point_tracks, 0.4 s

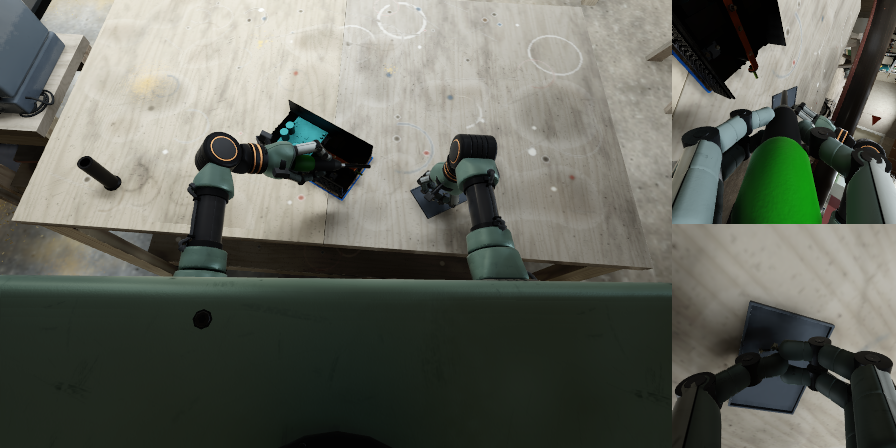R 260 -76 869, -4 28 96, -72 -68 17, 0, tips 0 -5 128, 12 4 129, -12 4 130. L -32 -139 744, 79 -6 61, 48 -56 -68, 20, tips 0 19 145, 12 -16 146, -12 -19 146. Base. Camera 830, 0 -36 -93
0: (449.5, 175.7, 0.753)
1: (435.5, 197.1, 0.867)
2: (429.7, 192.1, 0.870)
3: (0.000, -0.005, 0.128)
4: (0.012, 0.004, 0.129)
5: (-0.012, 0.004, 0.130)
10: (273.3, 159.1, 0.670)
11: (325.0, 156.0, 0.730)
12: (317.1, 168.0, 0.757)
13: (0.000, 0.019, 0.145)
14: (0.012, -0.016, 0.146)
15: (-0.012, -0.019, 0.146)
base: (0.000, 0.000, 0.000)

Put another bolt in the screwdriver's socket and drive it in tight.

0: (439.8, 169.2, 0.755)
1: (414.3, 188.6, 0.866)
2: (412.3, 181.4, 0.868)
3: (0.000, -0.004, 0.127)
5: (-0.012, 0.003, 0.129)
10: (273.2, 159.0, 0.669)
11: (323.4, 158.2, 0.734)
12: (318.5, 165.7, 0.751)
13: (0.000, -0.011, 0.130)
14: (0.012, 0.009, 0.134)
15: (-0.012, 0.008, 0.134)
